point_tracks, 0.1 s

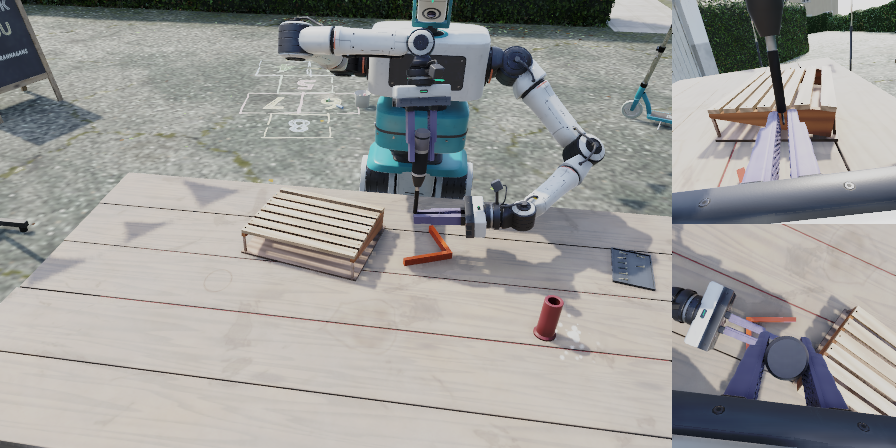R 205 -163 1310, 4 97 24, -99 6 -9, 36. L 213 -19 1411, -98 1 18, 15 -55 82, 10. Base. Camera 875, 0 -83 -56
0: (420.2, 104.1, 1.282)
1: (431.4, 154.6, 1.313)
2: (408.7, 155.7, 1.308)
10: (464.8, 215.4, 1.389)
11: (417.4, 212.7, 1.423)
12: (417.0, 219.0, 1.399)
base: (0.000, 0.000, 0.000)

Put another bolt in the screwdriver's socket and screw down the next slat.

0: (420.3, 103.5, 1.281)
1: (428.4, 154.2, 1.312)
2: (412.0, 155.0, 1.308)
10: (464.9, 215.4, 1.389)
11: (417.5, 212.6, 1.424)
12: (417.1, 218.9, 1.399)
